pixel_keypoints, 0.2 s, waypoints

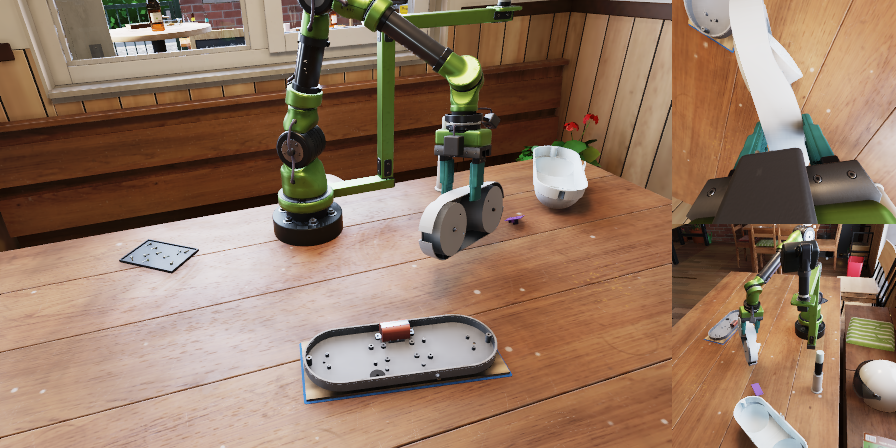R 247 -63 906, 4 96 29, -74 -17 66, 50. Camera 556, -5 -87 -49

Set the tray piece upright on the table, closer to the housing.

R622362489634457497605453474
